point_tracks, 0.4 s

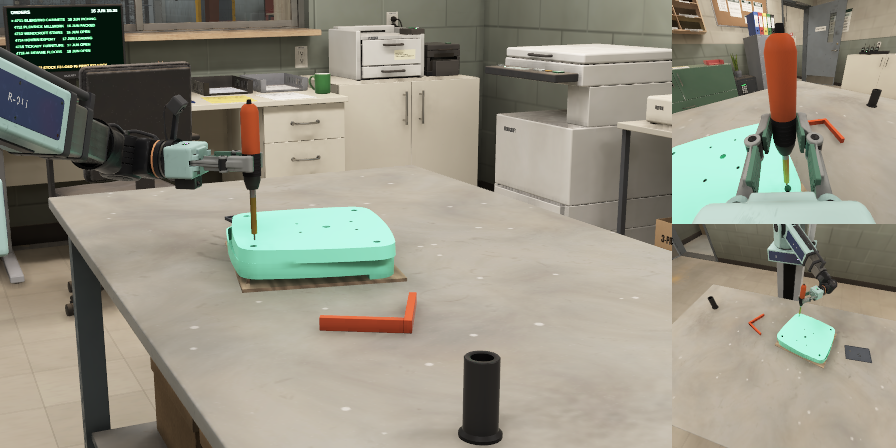R -141 -100 1579, 96 5 -28, -28 23 -93, 30. Base. Camera 473, -1 -97 -23
0: (179.9, 158.6, 1.613)
1: (253.4, 158.3, 1.602)
2: (242.1, 163.6, 1.556)
base: (0.000, 0.000, 0.000)

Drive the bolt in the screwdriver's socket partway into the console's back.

0: (179.5, 165.5, 1.615)
1: (251.7, 165.7, 1.600)
2: (242.6, 170.1, 1.563)
